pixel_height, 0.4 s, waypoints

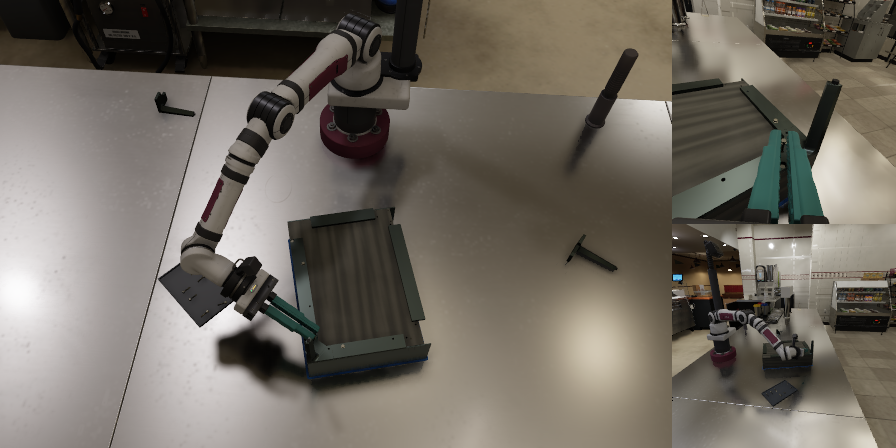R -49 1000 411, 82 34 -46, -47 -5 -88, 6. Camera 1108, 0 84 54, 100 0 0

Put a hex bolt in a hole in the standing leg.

R309331106500500500494
